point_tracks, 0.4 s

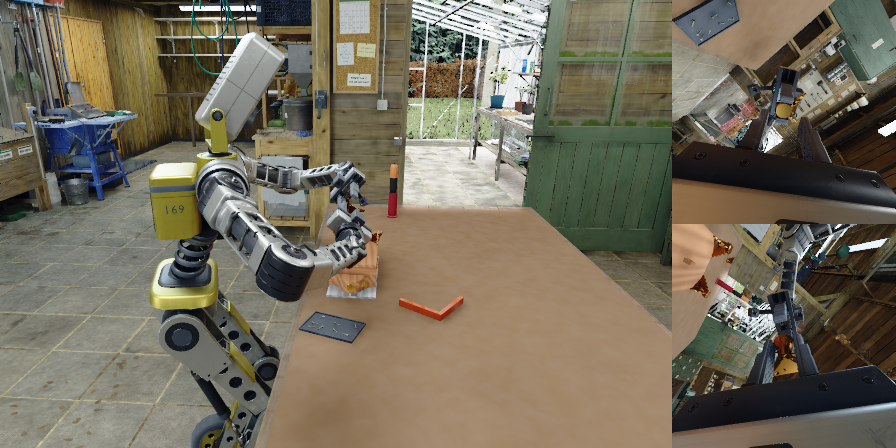R 34 -38 1255, 1 -49 87, -78 -55 -30, 27. L 34 -62 1299, 0 49 -87, 62 -68 -38, 42. Base. Camera 646, 0 -95 -32
0: (348.5, 231.6, 1.151)
1: (354.4, 213.9, 1.262)
2: (341.1, 204.1, 1.248)
10: (346.6, 183.1, 1.404)
11: (354.4, 193.0, 1.287)
12: (340.4, 208.6, 1.311)
base: (0.000, 0.000, 0.000)

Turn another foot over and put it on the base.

0: (348.5, 231.6, 1.151)
1: (350.6, 211.0, 1.258)
2: (344.9, 206.9, 1.252)
10: (346.7, 185.5, 1.391)
11: (354.7, 195.8, 1.274)
12: (340.5, 211.4, 1.298)
